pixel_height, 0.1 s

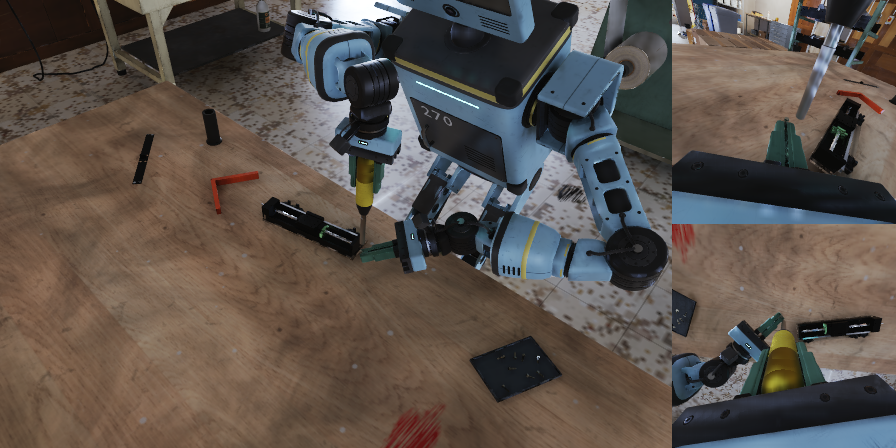R 61 602 759, 1 100 0, -91 0 42, 35. L 69 789 743, -95 30 -2, -2 0 100, 2. Base. Camera 879, 0 68 73, 100 -1 0

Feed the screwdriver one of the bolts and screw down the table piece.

R366182279499499500490 L365254091500500500498 B500500500
